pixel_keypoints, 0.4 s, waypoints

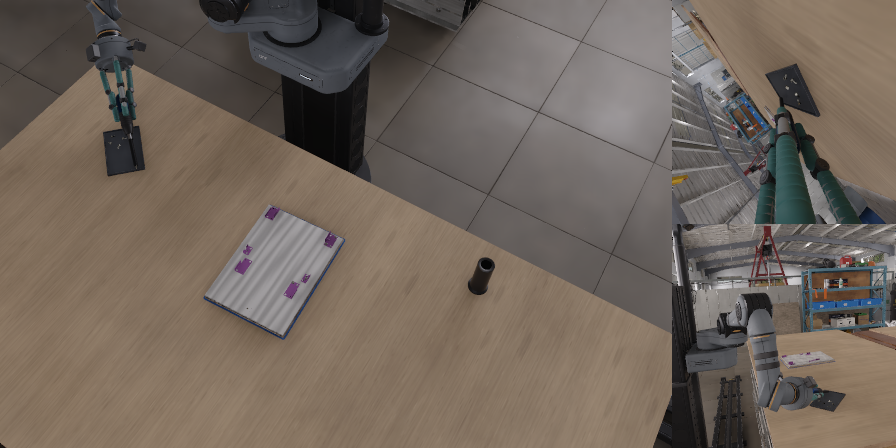R -554 -289 1845, 23 96 -15, -32 22 92, 30. Base. Camera 1475, 2 -54 -84

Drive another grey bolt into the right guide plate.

R281271499290330504289337494 B500500500
